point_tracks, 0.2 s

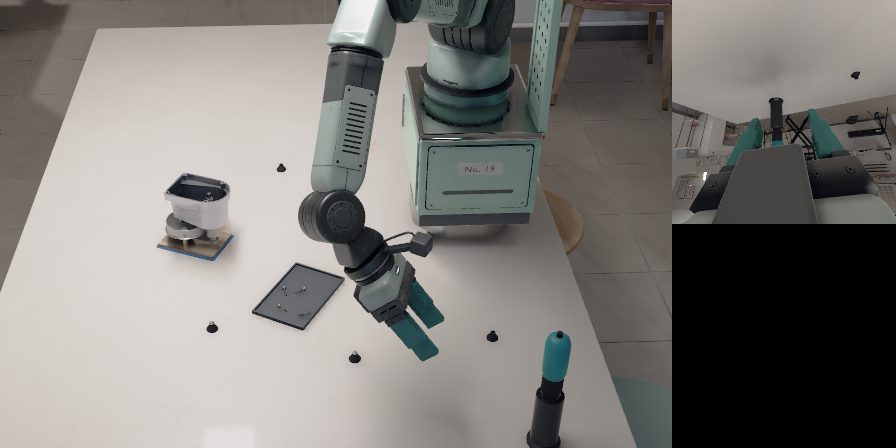R 130 153 1443, 61 73 30, 19 -51 84, 66. Camera 1091, -1 -82 -57
0: (376.5, 271.0, 1.407)
1: (424.3, 351.2, 1.407)
2: (431.2, 314.7, 1.480)

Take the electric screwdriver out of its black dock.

0: (418.9, 263.2, 1.363)
1: (456.7, 349.9, 1.375)
2: (458.7, 312.0, 1.448)
